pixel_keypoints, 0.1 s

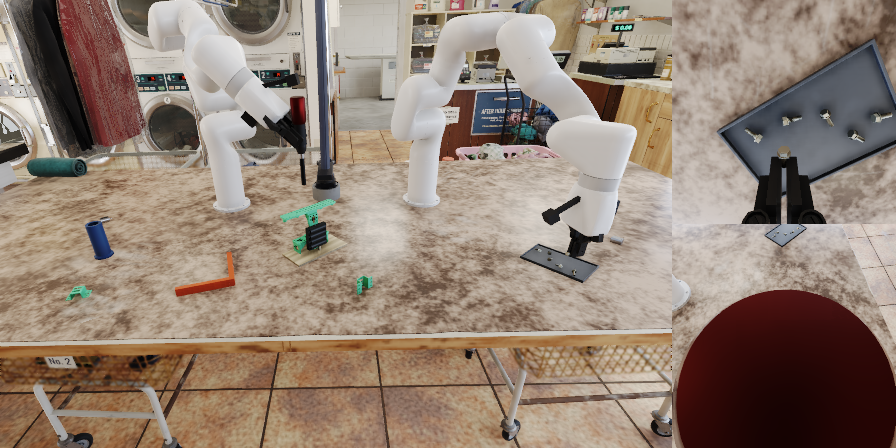R -100 -212 899, 72 66 22, -14 45 -88, 29. L 571 51 890, 0 90 44, -14 -43 89, 3. Camera 525, -3 -89 -45

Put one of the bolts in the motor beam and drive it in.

R419310500459364485456367514 L736455509716521503720527511
